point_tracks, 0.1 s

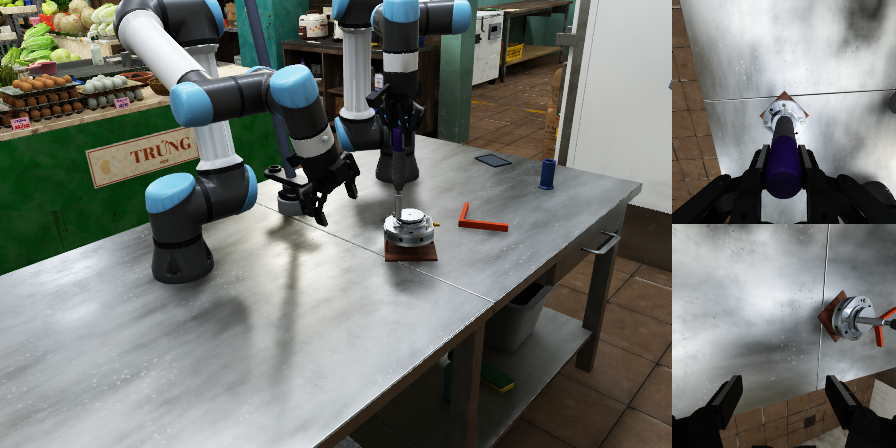R 3 -35 1093, 28 73 63, 66 -62 43, 85. L 147 -201 1241, 4 90 43, -66 -30 69, 31. Camera 673, -4 -90 -43
0: (318.9, 157.8, 1.018)
1: (319.0, 221.7, 1.071)
2: (353.1, 190.3, 1.116)
10: (399.5, 82.5, 1.190)
11: (390.9, 133.5, 1.259)
12: (407.4, 137.6, 1.224)

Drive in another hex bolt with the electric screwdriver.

0: (319.1, 157.8, 1.019)
1: (319.1, 221.6, 1.071)
2: (353.2, 190.3, 1.116)
10: (399.2, 82.4, 1.190)
11: (395.5, 134.6, 1.248)
12: (402.0, 136.3, 1.235)
